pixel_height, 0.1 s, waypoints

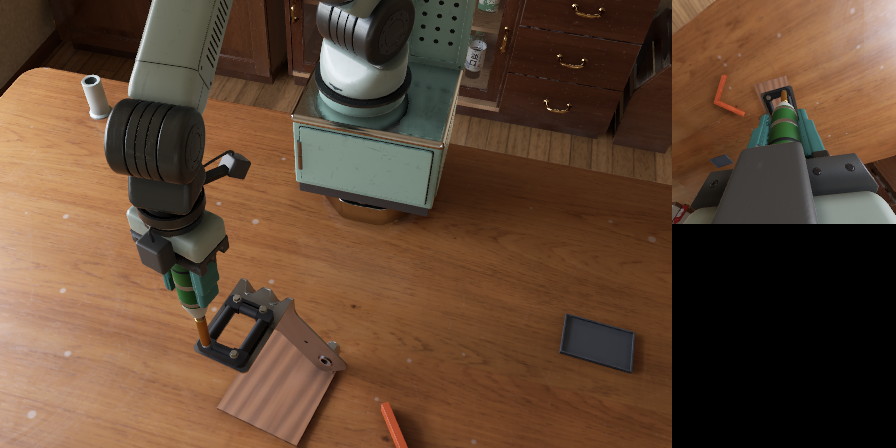R -165 667 467, -1 100 -2, -86 0 51, 38. Camera 1002, 1 77 64, 100 -1 0

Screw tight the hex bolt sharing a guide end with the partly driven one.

R191284333502500500490
